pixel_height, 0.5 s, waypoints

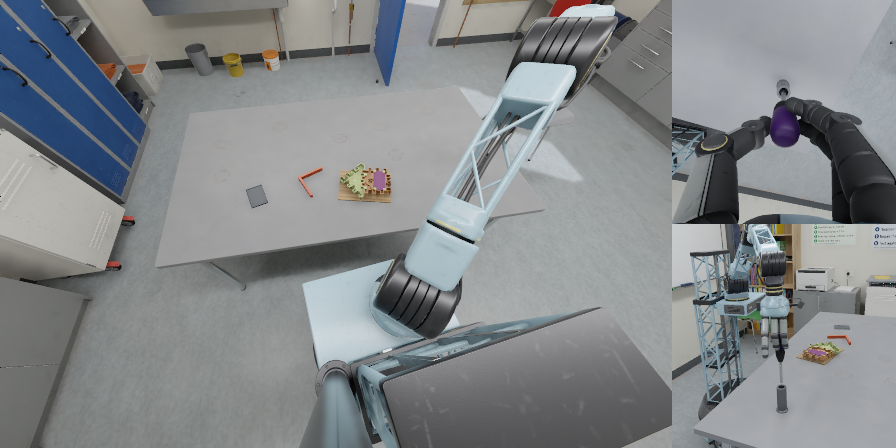R 712 589 783, 1 100 4, 89 -2 45, 27, tips 0 -25 175, 30 10 177, 0 24 176, -30 95 176. Base. Camera 877, 0 88 48, 100 0 0

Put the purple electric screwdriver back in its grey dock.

R507133234500501500485t500522492i500488495m500477490r500500500 B500500500
